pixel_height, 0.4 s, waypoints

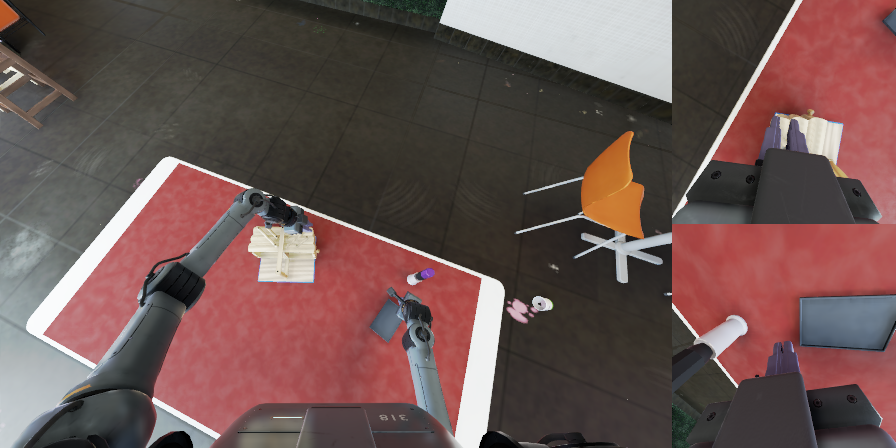R 273 965 37, 8 97 23, -51 24 -82, 2. L -110 833 309, 41 91 6, -3 8 -100, 13. Base. Head 0 69. Camera 1049, 0 93 36, 100 0 0

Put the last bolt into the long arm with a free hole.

R390270173553477515499 L313231300526510466500 B500500500 E501500
